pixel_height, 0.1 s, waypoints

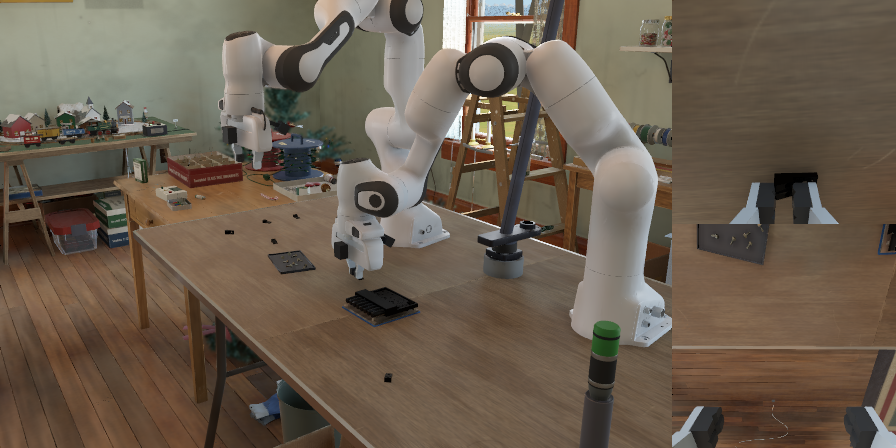R -211 311 1520, 0 100 0, 53 0 -85, 80. L 39 605 1549, 0 100 0, 46 0 -89, 11. Camera 635, -1 30 96, 100 2 0

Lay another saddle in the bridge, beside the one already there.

R247159325 L364264062500535500496
